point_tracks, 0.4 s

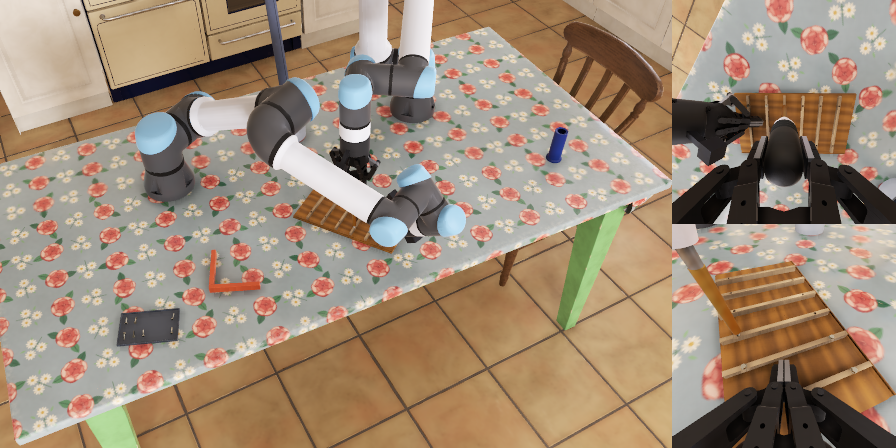R 137 0 1850, -51 3 86, 73 -51 45, 0. L 49 -118 1730, 2 69 72, -89 -31 32, 36. Camera 2151, -1 -68 -73
0: (410.5, 221.7, 1.747)
1: (381.6, 224.9, 1.845)
2: (386.6, 221.3, 1.854)
10: (353.8, 141.8, 1.643)
11: (344.1, 174.7, 1.739)
12: (363.4, 180.9, 1.721)

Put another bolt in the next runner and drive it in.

0: (410.2, 222.6, 1.750)
1: (381.5, 225.9, 1.848)
2: (386.5, 222.2, 1.857)
10: (354.4, 142.4, 1.644)
11: (346.2, 175.8, 1.738)
12: (362.2, 181.0, 1.723)
